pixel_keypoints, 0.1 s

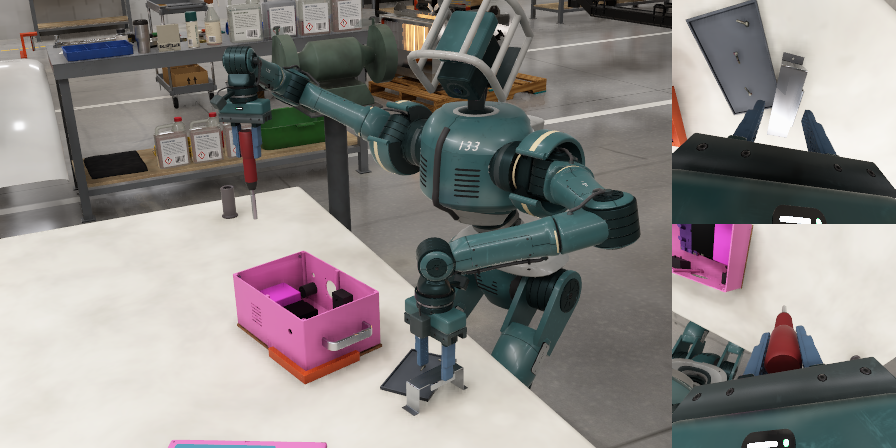R -201 -165 1780, 5 93 35, -94 -8 34, 34. L 177 253 1387, 5 93 37, 59 28 -76, 53. Base. Camera 833, -5 -93 -38

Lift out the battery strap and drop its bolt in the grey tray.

R407313500417391503409391497 L598625502 B500500500
